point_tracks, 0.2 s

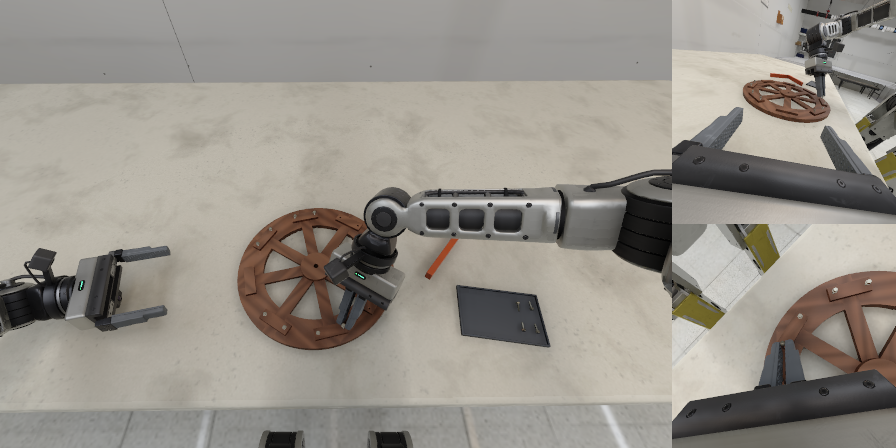R 19 162 518, -27 86 43, -84 -43 34, 6. L -308 97 530, 96 -15 25, 27 77 -58, 109. Base. Head 0 53. Camera 547, 0 -60 -80
0: (368.4, 261.3, 0.466)
1: (352.5, 321.8, 0.513)
2: (339.6, 313.6, 0.522)
10: (79.1, 293.0, 0.500)
11: (156.4, 313.2, 0.492)
12: (161.2, 248.6, 0.567)
base: (0.000, 0.000, 0.000)
head: (0.001, 0.925)

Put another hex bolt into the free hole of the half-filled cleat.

0: (368.3, 261.9, 0.467)
1: (350.9, 321.2, 0.516)
2: (341.1, 314.9, 0.523)
head: (0.000, 0.925)
